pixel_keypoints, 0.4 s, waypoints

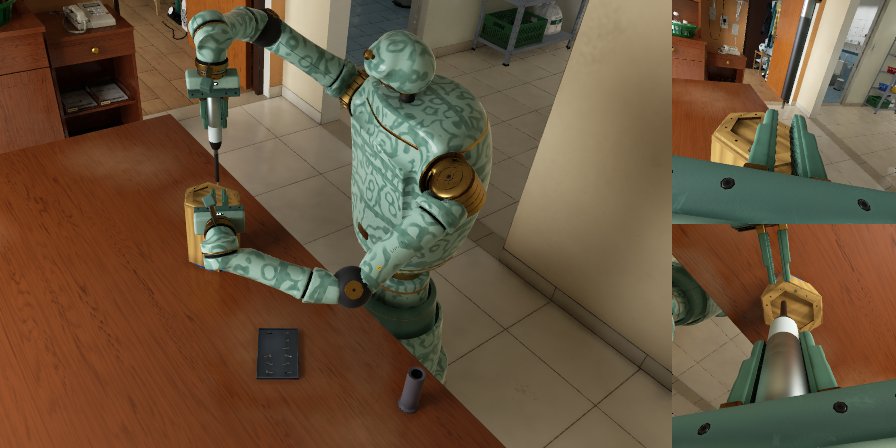R -276 -231 1371, -8 78 62, -96 9 -25, 31. L -281 -69 1439, -17 -62 76, 98 -5 19, 14. Base. Camera 1133, 9 -78 -62

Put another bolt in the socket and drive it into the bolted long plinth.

R365280506372352503363352509 L398538458401506472389512475 B500500500
